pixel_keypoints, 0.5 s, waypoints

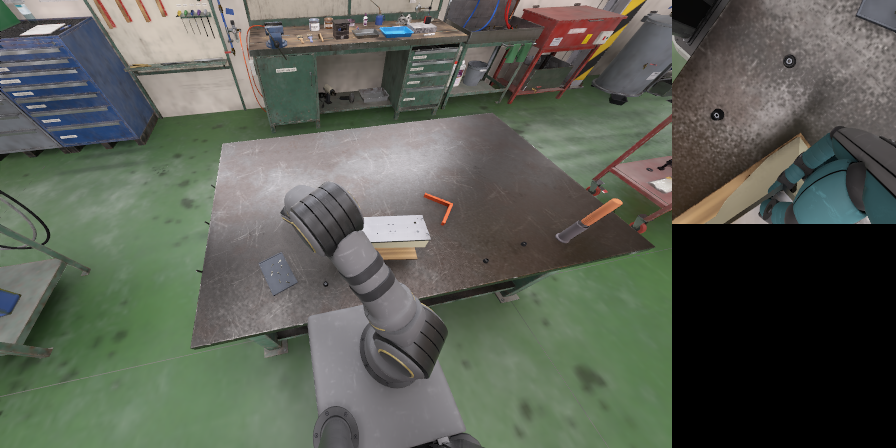R 27 61 755, 94 13 33, -34 59 74, 0, tips 14 32 103, 14 48 105, 6 38 53. Base. Camera 1551, 0 -59 -81

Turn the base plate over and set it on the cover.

R473521502508523497505530507t500497500i499501500m500499501 B500500500
